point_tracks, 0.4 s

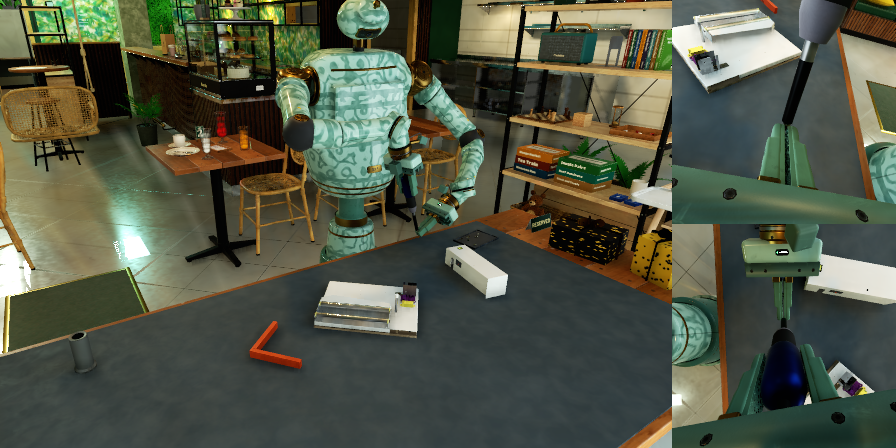R 222 -104 1458, 25 82 51, 68 23 -70, 35. L 275 24 1548, -71 68 -18, -52 -33 79, 2. Base. Camera 1505, 0 -92 -39
0: (400.3, 154.1, 1.396)
1: (400.5, 187.5, 1.477)
2: (414.5, 190.6, 1.439)
10: (444.0, 205.8, 1.570)
11: (417.1, 229.3, 1.556)
12: (421.5, 231.6, 1.539)
base: (0.000, 0.000, 0.000)

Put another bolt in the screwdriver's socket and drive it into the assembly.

0: (400.3, 154.1, 1.397)
1: (401.8, 187.8, 1.474)
2: (413.1, 190.3, 1.443)
10: (444.3, 205.1, 1.571)
11: (417.6, 228.6, 1.556)
12: (421.7, 230.7, 1.540)
